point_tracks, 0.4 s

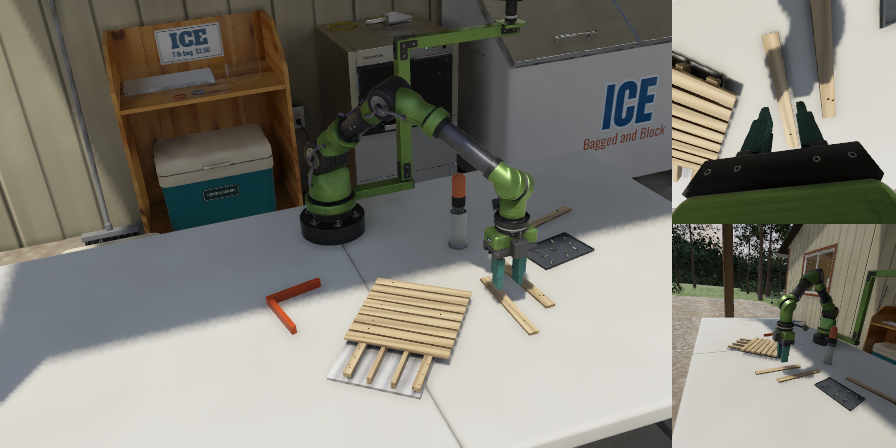R 357 115 1381, 7 87 49, 96 -19 21, 35. Camera 1622, -8 -87 -49
0: (510.0, 228.3, 1.321)
1: (494.5, 280.9, 1.375)
2: (518.5, 275.3, 1.386)

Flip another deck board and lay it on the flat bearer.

0: (519.8, 239.9, 1.287)
1: (503.7, 293.5, 1.341)
2: (528.2, 287.6, 1.352)
